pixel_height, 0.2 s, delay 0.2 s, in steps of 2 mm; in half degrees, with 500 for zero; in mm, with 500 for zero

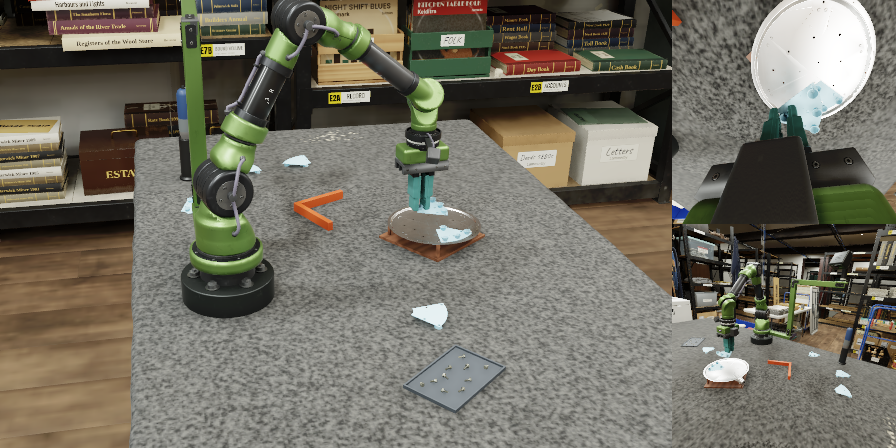R 173 666 1511, 0 100 -1, 95 0 30, 13. Camera 1534, 0 43 90, 100 -1 0

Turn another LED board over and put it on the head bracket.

R432193433501441500497
